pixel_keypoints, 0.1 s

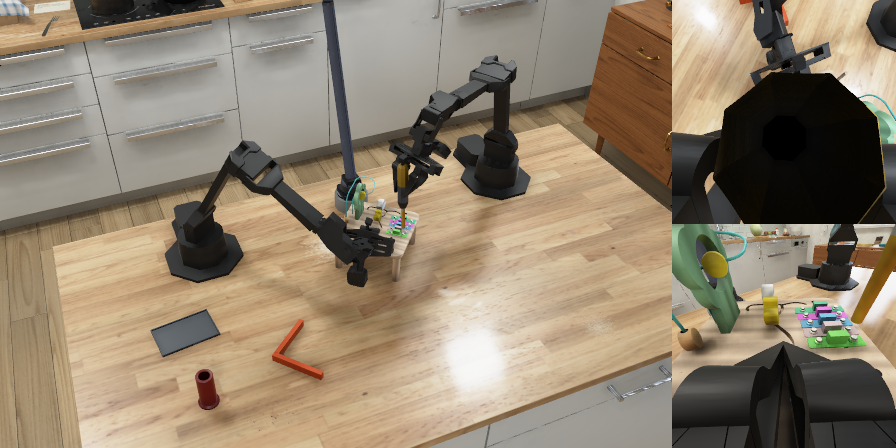R 104 21 1890, 34 -24 91, 93 19 -30, 0. L 167 -84 1797, -33 88 34, -66 -47 59, 28. Camera 1310, -1 -78 -63

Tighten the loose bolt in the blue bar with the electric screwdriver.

R524528500534509500541511500 L580386498558446496568456499
